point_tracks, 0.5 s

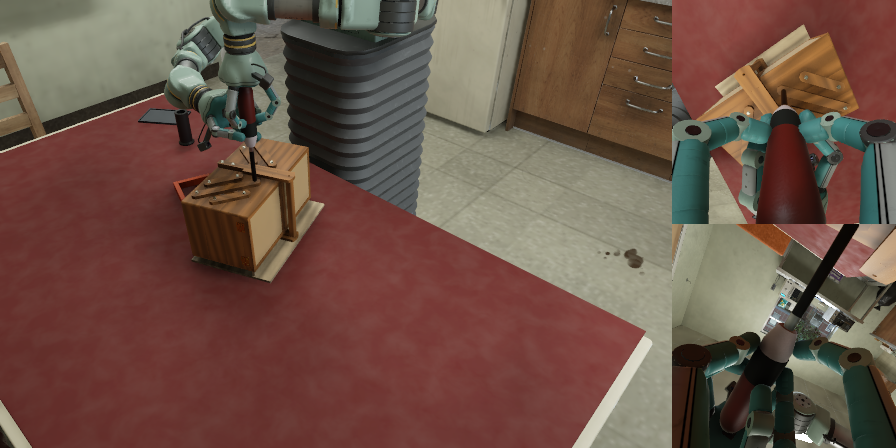R -174 -195 1136, 73 49 -47, 68 -45 58, 32, tips 0 -34 146, 16 9 144, -17 11 144. L -179 -207 1116, 0 81 59, -39 54 -74, 26, tips 0 22 132, 18 -10 131, -18 -9 131. Base. Camera 835, -1 -79 -61
0: (215.3, 106.9, 1.193)
1: (241.8, 133.7, 1.121)
2: (261.0, 125.0, 1.151)
3: (0.000, -0.034, 0.146)
4: (0.016, 0.009, 0.144)
5: (-0.017, 0.011, 0.144)
10: (241.4, 64.2, 1.046)
11: (241.7, 126.4, 1.099)
12: (253.2, 117.4, 1.133)
13: (0.000, 0.022, 0.132)
14: (0.018, -0.010, 0.131)
15: (-0.018, -0.009, 0.131)
base: (0.000, 0.000, 0.000)

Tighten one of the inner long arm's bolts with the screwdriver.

0: (215.9, 105.0, 1.192)
1: (239.9, 133.1, 1.117)
2: (264.2, 121.9, 1.155)
3: (0.000, -0.030, 0.146)
4: (0.027, 0.015, 0.146)
5: (-0.029, 0.016, 0.147)
10: (241.5, 67.7, 1.050)
11: (243.7, 128.0, 1.109)
12: (251.4, 121.8, 1.132)
13: (0.001, 0.006, 0.119)
14: (0.002, 0.005, 0.118)
15: (-0.005, -0.001, 0.122)
